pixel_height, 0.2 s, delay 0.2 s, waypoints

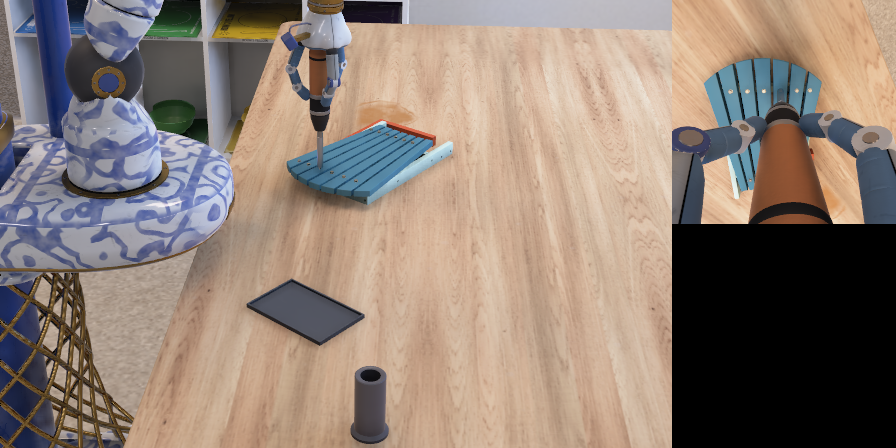R -26 726 1785, -5 100 0, -36 -2 93, 29, tips 0 -24 146, 22 10 146, -15 12 144. Base. Camera 903, 0 48 88, 100 0 0

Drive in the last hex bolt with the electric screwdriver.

R320092178500500501485t500520491i473485483m521485485 B500500500
